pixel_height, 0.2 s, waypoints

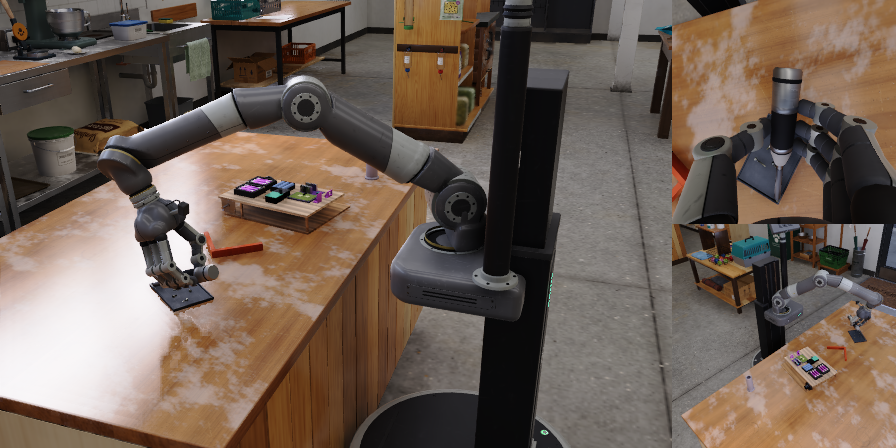R -328 672 1313, 43 89 -12, -52 14 -84, 28, tips 0 -27 175, 30 24 178, 0 24 178, -30 23 178. Base. Camera 751, -1 39 92, 100 2 0

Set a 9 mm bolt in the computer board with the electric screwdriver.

R188271081489506508485t500525490i500485495m500485494r500485495 B500500500
